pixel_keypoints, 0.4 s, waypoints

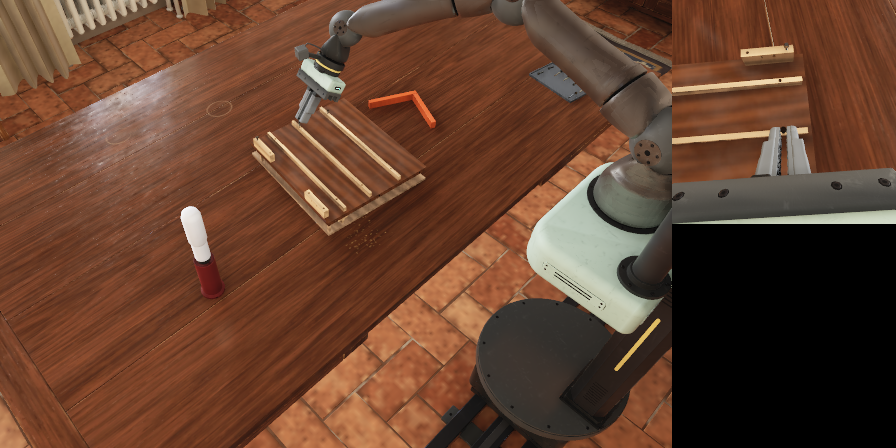R -78 -255 1353, -45 78 43, -60 -62 50, 6. Base. Camera 963, 0 -63 -77

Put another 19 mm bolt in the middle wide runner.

R489273502468344504464337501 B500500500
